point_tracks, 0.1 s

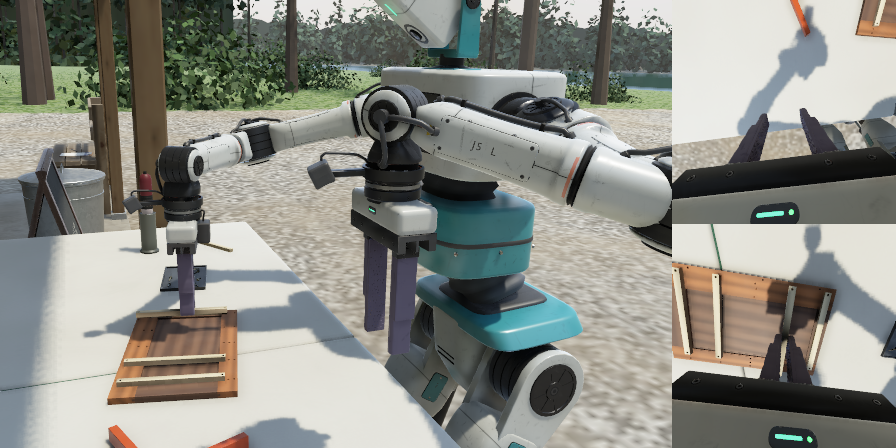R -268 149 1125, -2 97 26, -15 -26 95, 10. L 60 129 750, -2 97 26, -37 -25 90, 56. Base. Camera 1257, 2 -97 -26
0: (183.5, 241.7, 1.094)
1: (186.1, 308.5, 1.111)
2: (187.3, 302.2, 1.140)
10: (389.4, 234.4, 0.719)
11: (372.0, 318.2, 0.784)
12: (399.7, 343.5, 0.716)
base: (0.000, 0.000, 0.000)

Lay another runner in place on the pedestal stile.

0: (183.3, 249.0, 1.098)
1: (186.0, 314.4, 1.120)
2: (186.8, 310.0, 1.139)
